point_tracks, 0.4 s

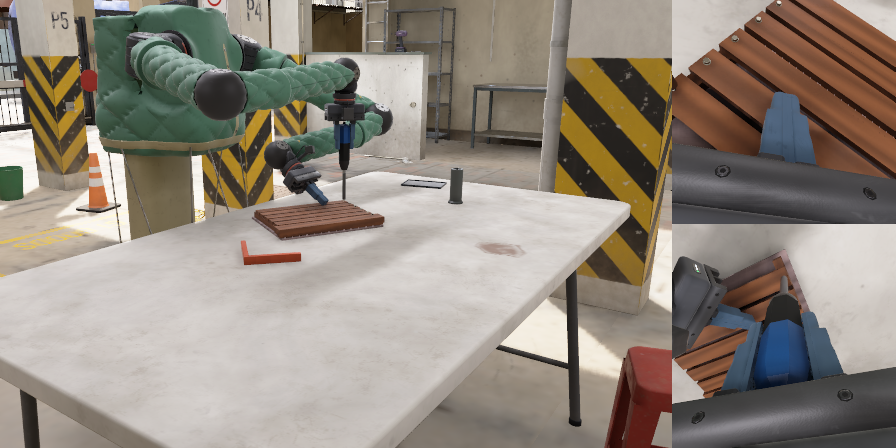R 25 -236 1852, 0 96 27, 97 -7 25, 31. L -38 -69 1826, 66 68 -32, -59 22 -77, 0. Base. Camera 470, 0 -96 -27
0: (343.5, 103.0, 1.820)
1: (335.0, 144.2, 1.846)
2: (351.5, 143.6, 1.858)
10: (296.0, 172.9, 1.865)
11: (320.1, 200.1, 1.819)
12: (324.3, 198.8, 1.834)
base: (0.000, 0.000, 0.000)

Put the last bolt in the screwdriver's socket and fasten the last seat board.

0: (342.7, 104.7, 1.821)
1: (339.4, 145.6, 1.851)
2: (345.8, 145.3, 1.856)
10: (296.0, 172.8, 1.865)
11: (320.1, 200.1, 1.819)
12: (324.3, 198.8, 1.834)
